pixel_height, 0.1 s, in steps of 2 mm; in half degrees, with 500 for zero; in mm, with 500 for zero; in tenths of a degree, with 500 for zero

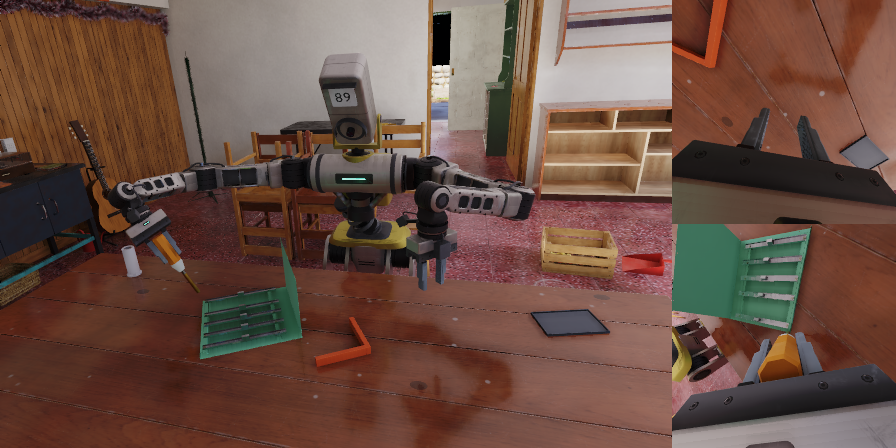R -497 493 1082, 54 82 -20, -72 34 -60, 33. L 192 507 880, 1 100 0, 88 -1 48, 40. Base. Camera 1417, -2 37 93, 100 6 0

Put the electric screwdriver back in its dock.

R163245472500511504490 L430280455 B500500500
